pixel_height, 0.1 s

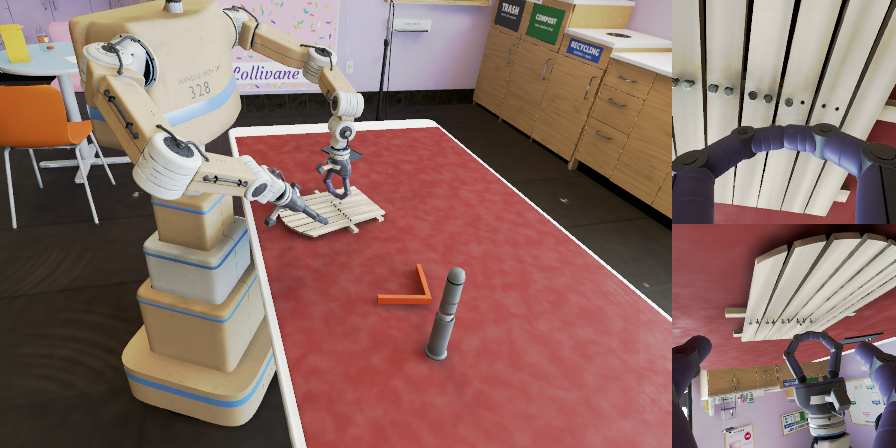R -37 652 1043, 42 65 64, -73 -19 66, 110, tips 0 -64 146, 0 63 147. L 46 723 1230, 0 100 0, -69 0 72, 0, tips 0 5 130, 0 -4 130. Base. Camera 758, 3 56 83, 100 -6 0

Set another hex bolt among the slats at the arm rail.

R307207106500500500500t500500500i500500500 L336197036500501500500t500498499i500503498 B500500500
